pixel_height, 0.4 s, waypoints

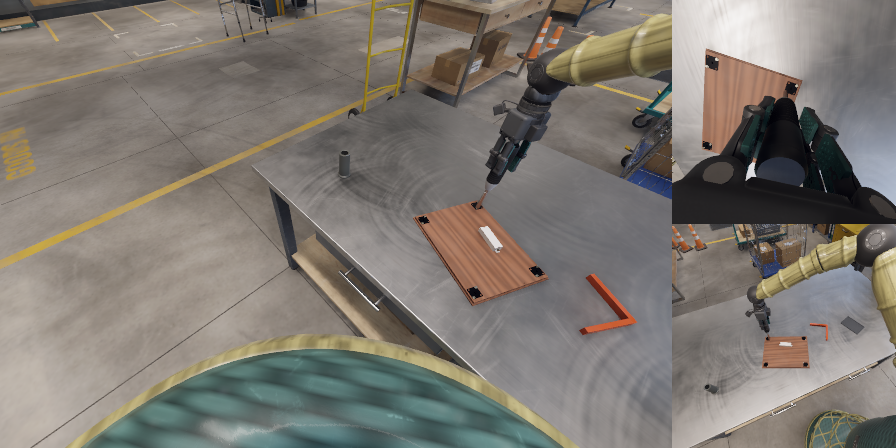R 456 469 607, -1 100 -5, 95 2 32, 34. Camera 662, 0 77 64, 100 0 0

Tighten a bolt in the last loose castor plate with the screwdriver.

R501163191499500500466
